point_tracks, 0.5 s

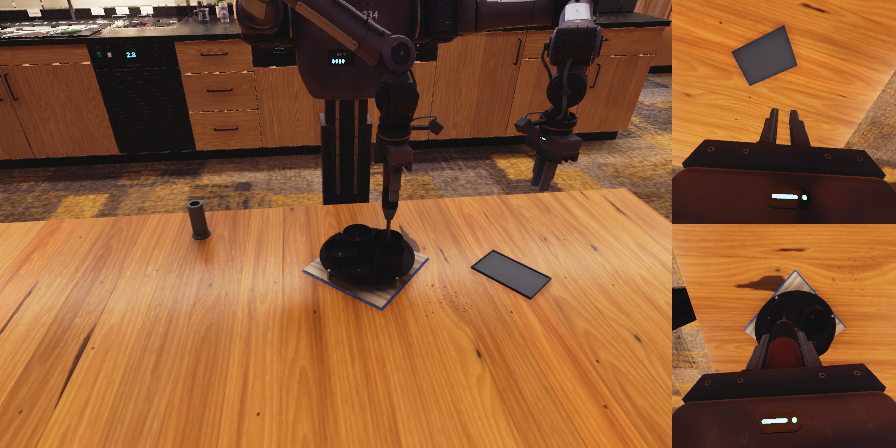R 122 -74 975, 2 83 56, 20 54 -82, 37. L 448 -90 961, 1 84 55, -27 -53 81, 16. Base. Camera 1420, -1 -83 -55
0: (392.9, 139.2, 0.908)
1: (385.9, 183.7, 0.998)
2: (393.7, 196.2, 0.951)
10: (554.0, 129.8, 0.895)
11: (534.3, 178.3, 0.975)
12: (544.8, 185.7, 0.946)
base: (0.000, 0.000, 0.000)

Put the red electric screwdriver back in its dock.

0: (393.5, 119.0, 0.884)
1: (386.9, 167.5, 0.970)
2: (393.6, 177.3, 0.931)
10: (554.1, 129.9, 0.895)
11: (534.3, 178.4, 0.975)
12: (544.8, 185.8, 0.946)
